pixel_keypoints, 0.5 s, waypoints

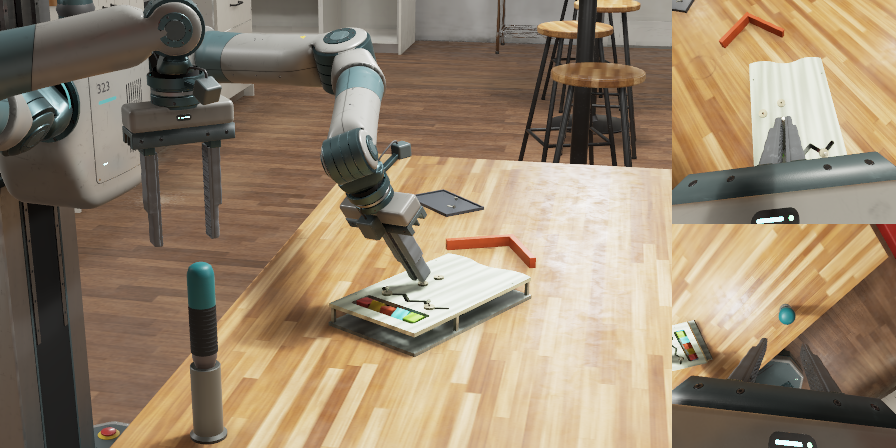R -191 9 1411, 1 95 32, -91 14 -39, 62. L 134 76 1817, 44 69 58, 72 11 -68, 6. Base. Camera 720, -1 -95 -32

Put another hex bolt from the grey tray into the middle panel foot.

R344371500 L551497500587574501577571499 B500500500
